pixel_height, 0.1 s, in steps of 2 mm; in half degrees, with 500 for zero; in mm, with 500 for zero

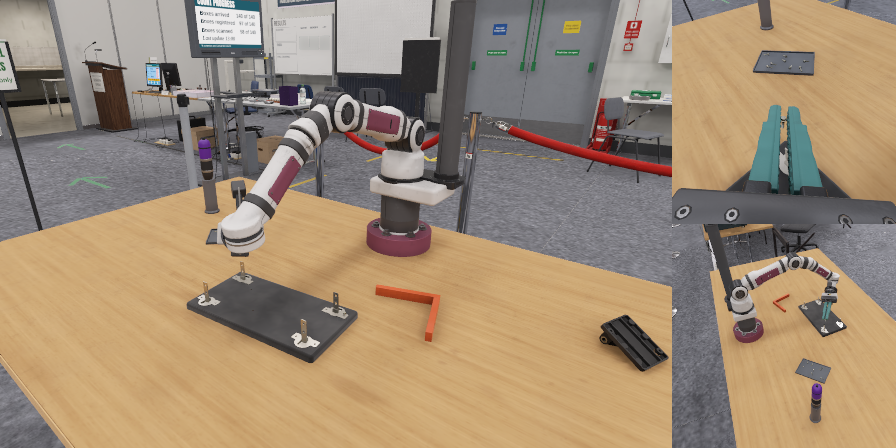R -208 359 813, -26 42 87, 97 13 22, 6. Camera 1232, 0 38 93, 100 0 0

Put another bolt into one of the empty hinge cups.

R244250424511488494494
